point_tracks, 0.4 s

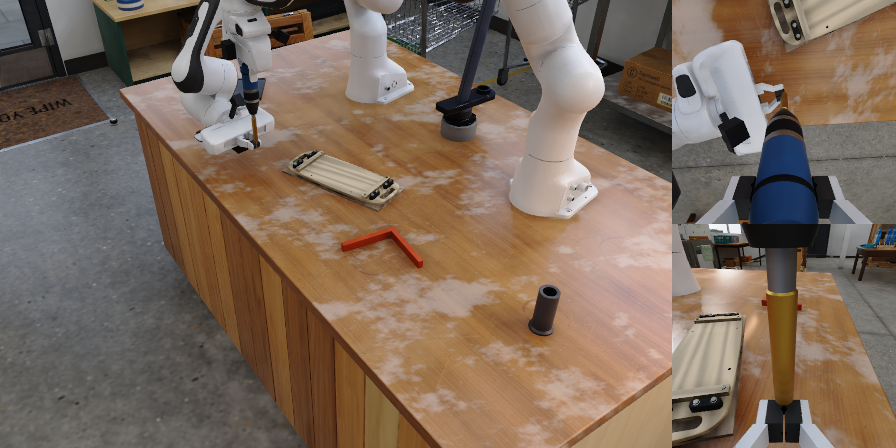R -208 -203 1632, 68 54 -50, -73 42 -54, 1. L -205 -355 1509, 2 80 60, 49 51 -70, 36. Camera 917, -2 -80 -60
0: (224.6, 121.1, 1.692)
1: (256.1, 141.2, 1.638)
2: (249.4, 144.2, 1.626)
10: (241.7, 20.4, 1.437)
11: (252.2, 75.3, 1.489)
12: (242.6, 67.0, 1.528)

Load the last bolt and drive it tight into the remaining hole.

0: (224.6, 120.8, 1.692)
1: (258.4, 139.9, 1.641)
2: (247.1, 144.9, 1.622)
10: (241.7, 20.3, 1.437)
11: (249.4, 72.5, 1.502)
12: (245.5, 69.6, 1.515)
